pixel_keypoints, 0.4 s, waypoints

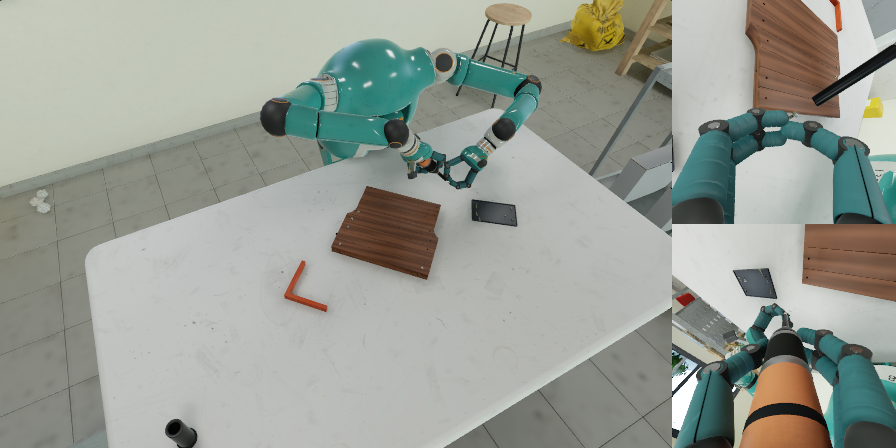R 288 -175 1232, 58 24 77, -81 5 59, 25, tips 0 -22 145, 12 22 146, -12 20 145. L 373 -134 1358, -65 69 30, -76 -61 -23, 0, tips 0 5 129, 12 -4 130, -12 -4 129. Base. Camera 1065, -1 -64 -77

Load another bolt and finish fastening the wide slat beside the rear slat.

R579391510601414513591416506t500517493i500485495m500489496 L638398499t500498499i500502499m500501500 B500500500
